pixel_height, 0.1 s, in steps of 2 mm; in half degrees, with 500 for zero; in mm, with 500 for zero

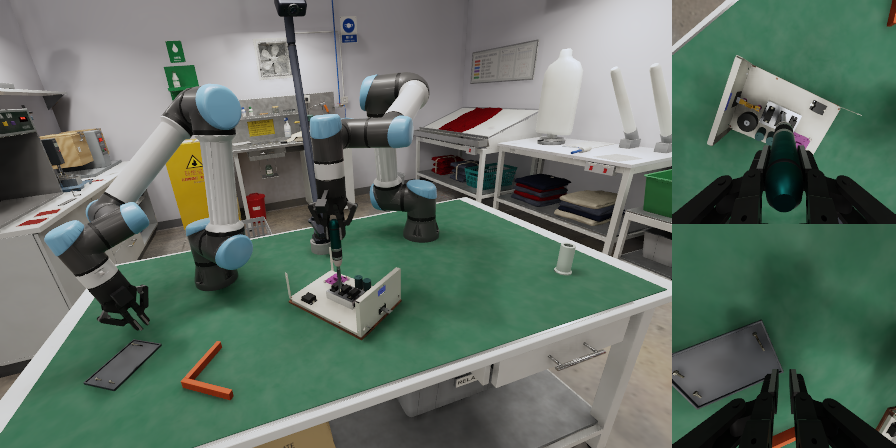R -569 517 689, 22 97 13, 54 -23 81, 12. L -32 348 799, 0 100 -1, -96 0 27, 30. Camera 1360, -3 38 92, 100 8 0

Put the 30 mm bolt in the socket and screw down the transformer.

R133321419497483507500 L334229506500500500490
